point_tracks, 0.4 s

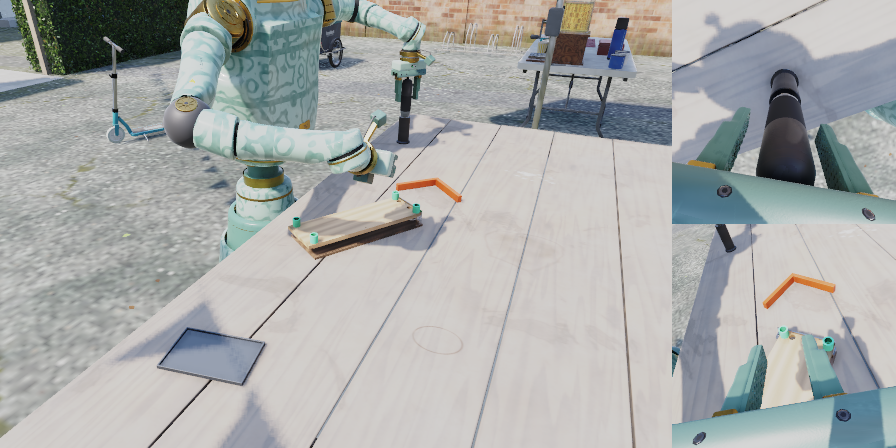R 103 -125 1076, 41 4 91, 89 22 -41, 34. L 242 -435 1660, -1 88 48, -87 23 -43, 62. Base. Camera 577, 0 -88 -48
0: (361.9, 157.8, 0.967)
1: (370.3, 164.5, 1.087)
2: (392.8, 168.7, 1.065)
10: (408.5, 59.5, 1.602)
11: (395.9, 97.3, 1.643)
12: (415.4, 94.5, 1.678)
base: (0.000, 0.000, 0.000)

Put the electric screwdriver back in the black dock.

0: (361.8, 157.7, 0.967)
1: (370.2, 164.4, 1.087)
2: (392.7, 168.6, 1.065)
10: (408.5, 55.1, 1.597)
11: (395.9, 93.3, 1.637)
12: (415.4, 90.5, 1.672)
